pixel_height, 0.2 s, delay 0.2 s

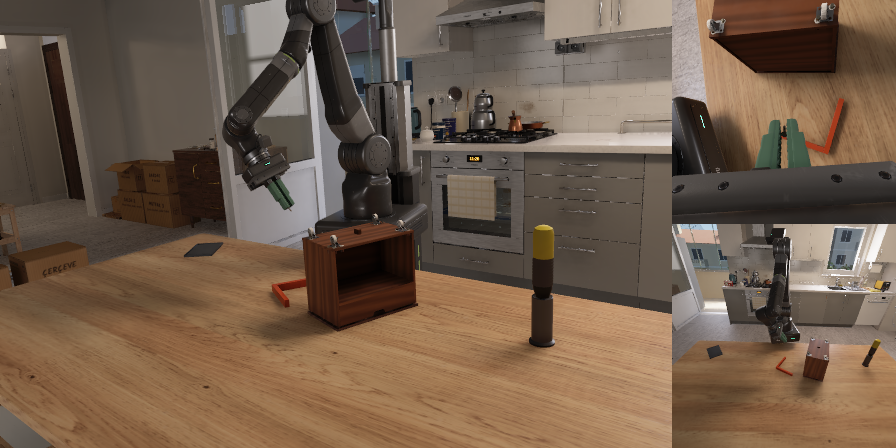R -142 267 1394, 50 84 -23, -72 24 -65, 6. Base. Camera 503, -2 23 97, 100 7 0

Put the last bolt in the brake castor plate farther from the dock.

R300202247513473517496 B500500500
